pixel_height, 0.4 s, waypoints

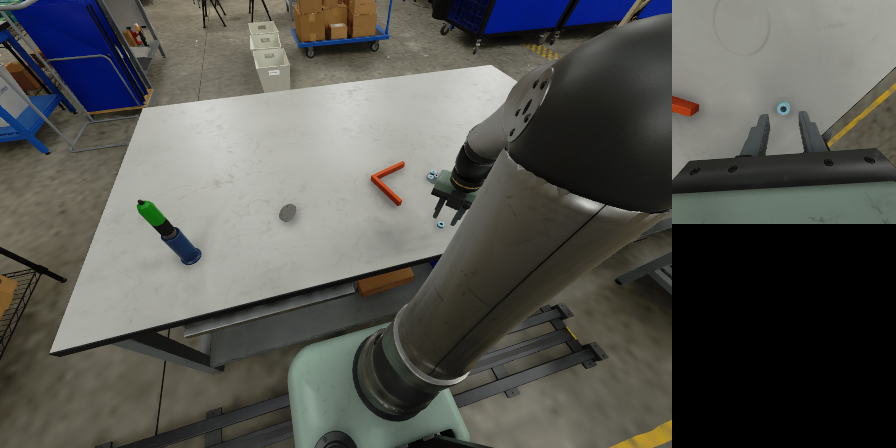R 285 503 403, 0 100 0, 85 0 -53, 36. Base. Camera 548, 0 80 60, 100 0 0

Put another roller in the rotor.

R443218033500500500492
